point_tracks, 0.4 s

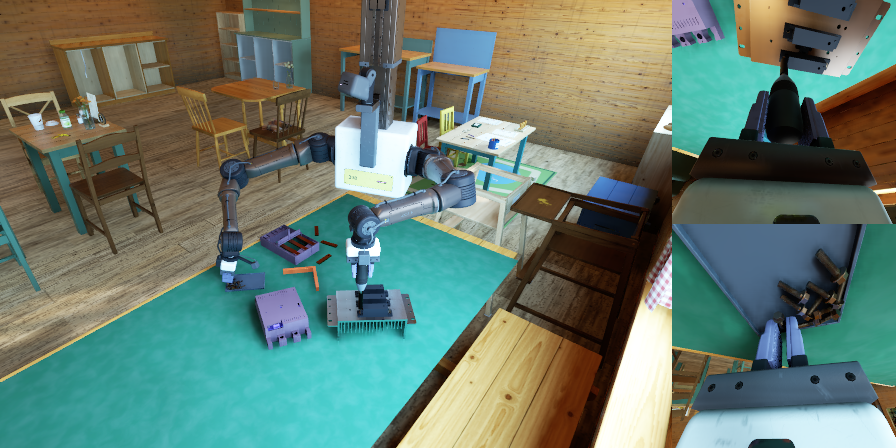R -423 210 1568, -21 84 50, 6 52 -85, 10. L 78 140 1203, 0 85 53, 100 -2 3, 37. Base. Camera 1024, 0 -85 -53
0: (229.4, 252.2, 1.508)
1: (227.5, 274.3, 1.580)
2: (226.3, 279.2, 1.555)
10: (362.2, 236.5, 1.140)
11: (370.3, 269.5, 1.204)
12: (351.5, 269.9, 1.202)
base: (0.000, 0.000, 0.000)

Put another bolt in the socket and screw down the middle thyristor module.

0: (229.5, 252.6, 1.508)
1: (227.6, 274.7, 1.581)
2: (226.4, 279.6, 1.556)
10: (362.5, 238.2, 1.143)
11: (364.4, 271.1, 1.207)
12: (357.6, 271.2, 1.206)
